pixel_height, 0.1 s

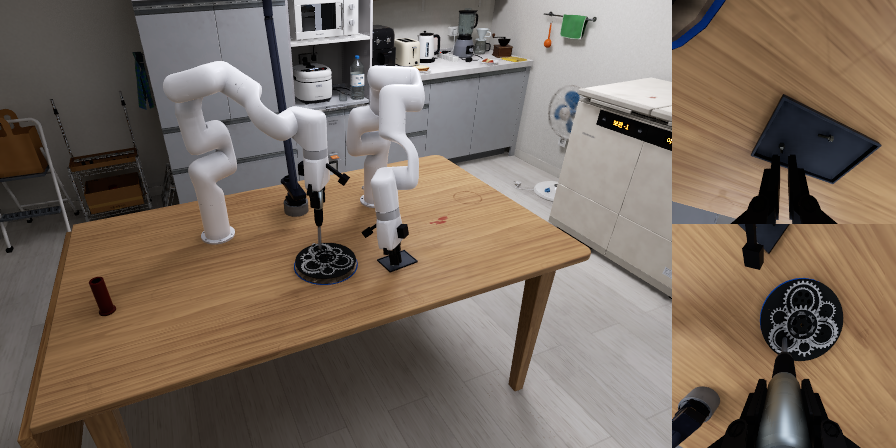R -78 673 1277, 0 100 1, -36 1 -93, 34. L 172 861 1205, 17 98 -13, 56 1 83, 8. Camera 902, -1 52 86, 100 3 0

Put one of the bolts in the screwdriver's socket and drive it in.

R316197230500500500488 L394256041500500500501
